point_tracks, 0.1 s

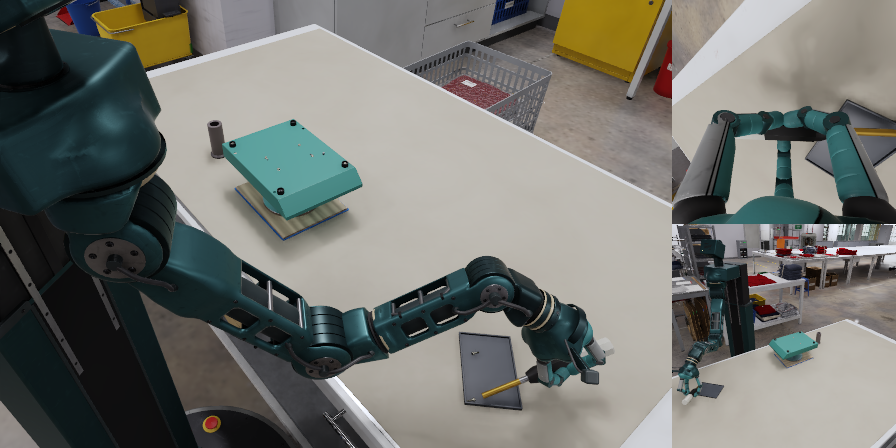R 376 239 841, 41 69 59, -87 10 49, 15, tips 0 -8 143, 6 3 143, -28 16 153. Base. Camera 813, 1 -74 -67
0: (553.6, 327.2, 0.770)
1: (577.4, 369.6, 0.832)
2: (554.0, 368.9, 0.850)
3: (0.000, -0.008, 0.143)
4: (0.006, 0.003, 0.143)
5: (-0.028, 0.016, 0.153)
base: (0.000, 0.000, 0.000)

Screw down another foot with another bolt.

0: (549.6, 328.2, 0.770)
1: (568.8, 370.4, 0.836)
2: (555.2, 369.9, 0.846)
3: (0.000, -0.004, 0.141)
4: (-0.005, -0.004, 0.135)
5: (0.009, -0.006, 0.130)
